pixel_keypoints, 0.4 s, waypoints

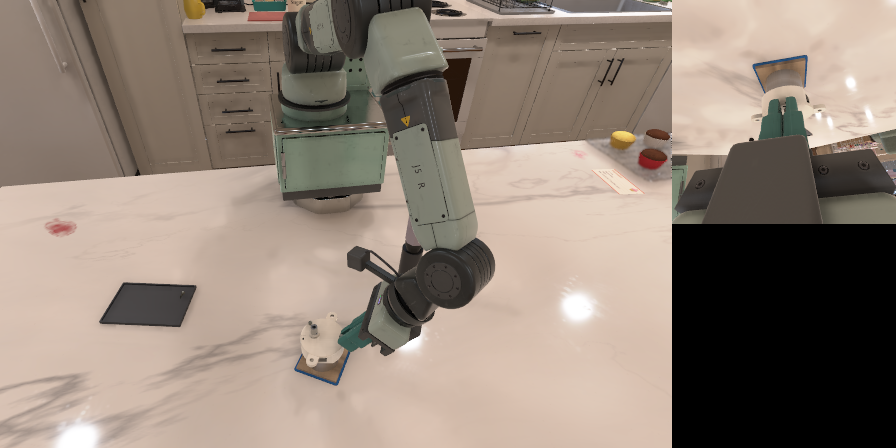R 23 178 597, -53 55 64, -30 59 -75, 6. Camera 596, 2 -77 -63

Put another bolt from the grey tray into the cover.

R561623505515663501511679508
